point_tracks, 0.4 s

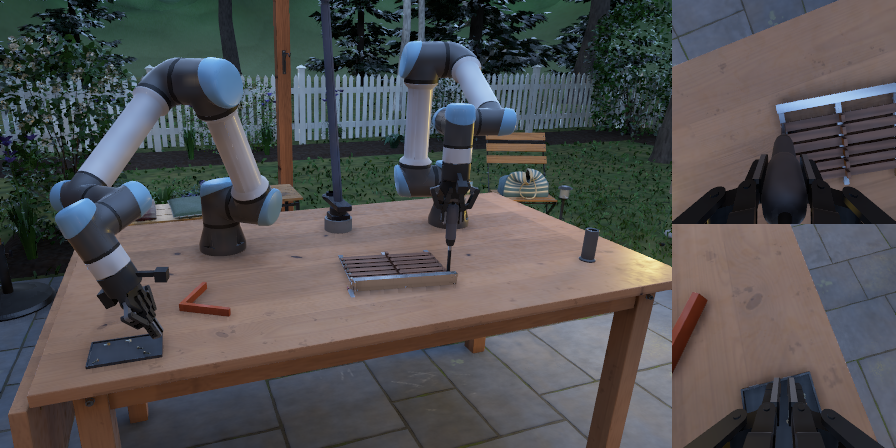R -391 218 1074, 40 84 36, 6 37 -93, 8. L 321 -25 1388, 0 95 31, -100 -1 1, 34. Camera 612, 1 -95 -32
0: (120.4, 280.1, 1.031)
1: (153.4, 321.7, 1.087)
2: (149.8, 328.9, 1.061)
10: (454.8, 171.2, 1.351)
11: (441.6, 213.9, 1.388)
12: (461.3, 214.1, 1.388)

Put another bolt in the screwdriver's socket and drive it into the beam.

0: (120.3, 278.6, 1.031)
1: (152.1, 321.8, 1.083)
2: (147.0, 329.4, 1.056)
10: (454.6, 172.5, 1.353)
11: (443.3, 215.2, 1.390)
12: (459.4, 215.4, 1.389)
